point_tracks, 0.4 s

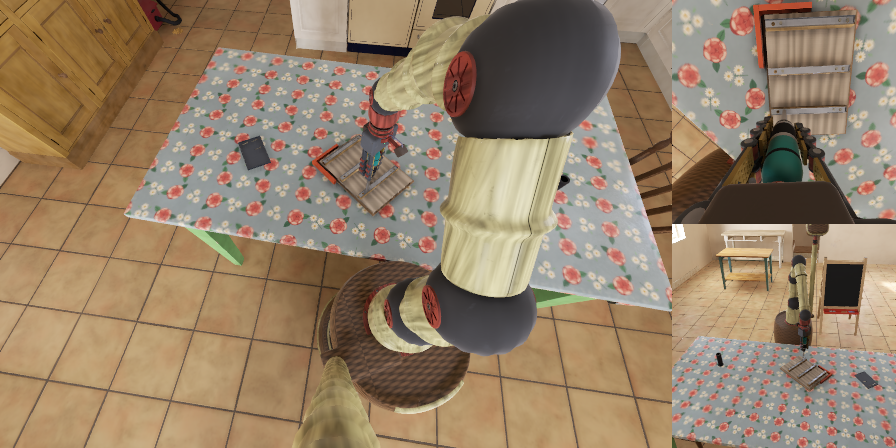R 114 -177 840, -1 40 92, 75 -61 28, 34. Base. Camera 1623, 0 -41 -91
0: (376.1, 142.6, 0.730)
1: (364.3, 172.6, 0.833)
2: (376.1, 163.5, 0.847)
base: (0.000, 0.000, 0.000)

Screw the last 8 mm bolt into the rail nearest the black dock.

0: (375.9, 144.0, 0.733)
1: (367.9, 171.0, 0.840)
2: (372.6, 167.4, 0.846)
